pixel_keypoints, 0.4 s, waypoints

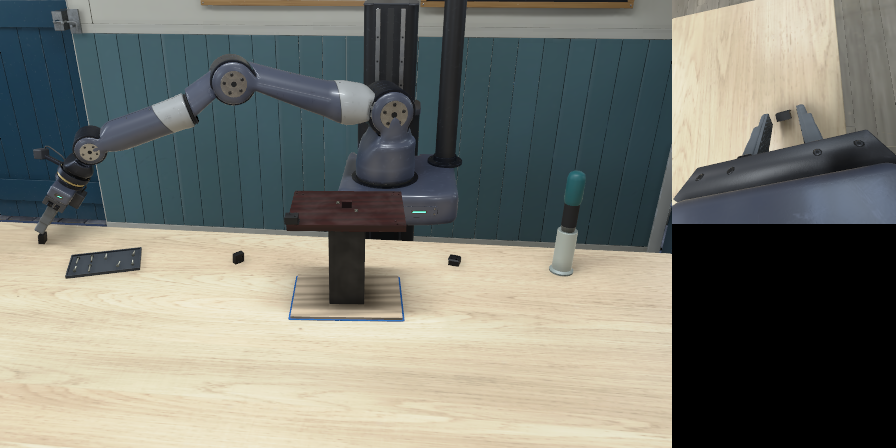R -662 -2 1418, -59 76 29, -11 -43 90, 38. Base. Camera 649, -1 -90 -43

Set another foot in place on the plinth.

R237456507208524507216507507 B500500500
